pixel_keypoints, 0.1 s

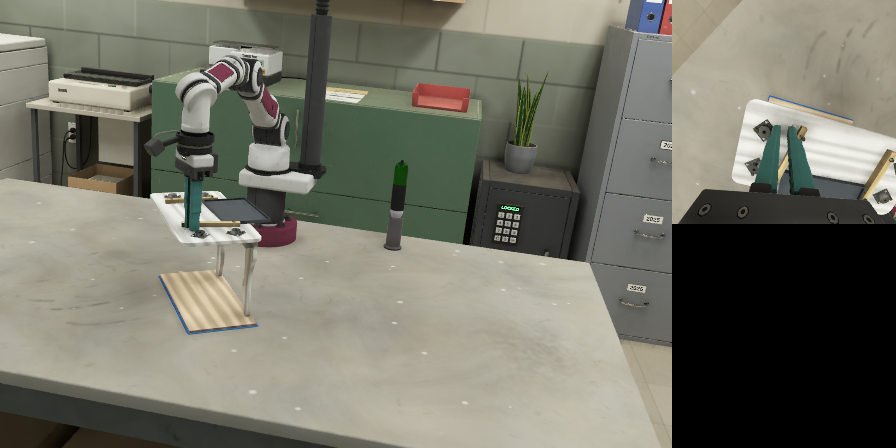R -270 -2 1380, -9 94 32, -57 -32 76, 10. Camera 669, 9 -94 -32

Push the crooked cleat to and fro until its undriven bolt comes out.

R358406500361502499352493502
